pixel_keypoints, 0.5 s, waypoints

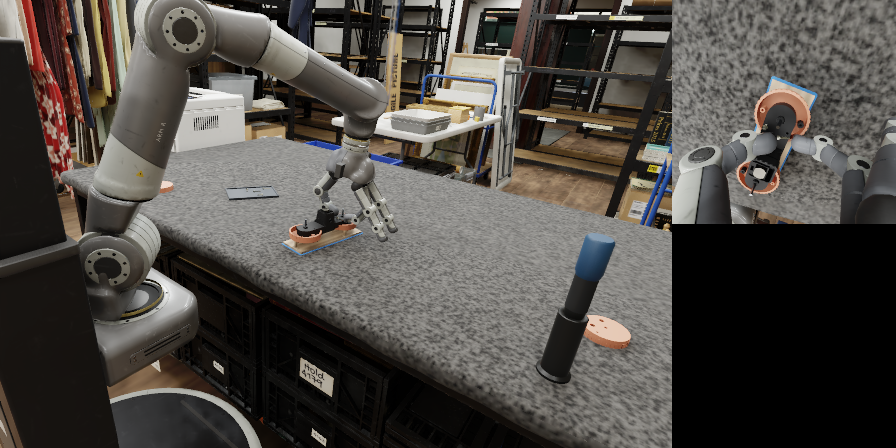R 11 -15 989, -18 88 45, 86 36 -37, 17, tips 0 -21 158, 30 125 157, 0 19 160, -30 124 157. Base. Camera 427, 7 -92 -40

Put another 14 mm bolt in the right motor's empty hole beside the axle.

R513422501498487499509493502t500505500i500500501m500495500r500500500
